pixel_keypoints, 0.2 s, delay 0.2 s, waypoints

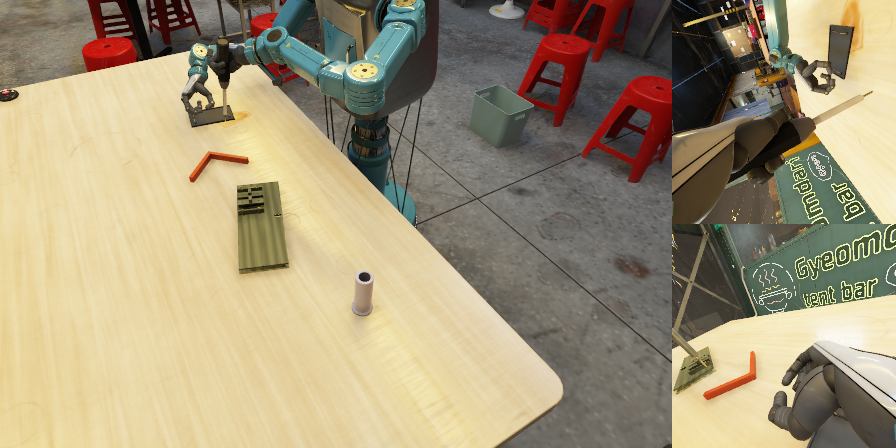R -424 -364 1441, 59 81 -5, -74 51 -44, 3, tips 17 34 107, 18 61 108, 6 43 74. L -347 -393 1177, -79 61 -5, 53 65 -54, 0, tips 67 -96 78, 21 -32 74, 5 -29 64. Base. Camera 833, 1 -71 -71

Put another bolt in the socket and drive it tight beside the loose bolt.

R347274492365325509362328513t500500500i500499500m500500499 L412252458382303450377299449t498500502i500499492m501494493 B500500500
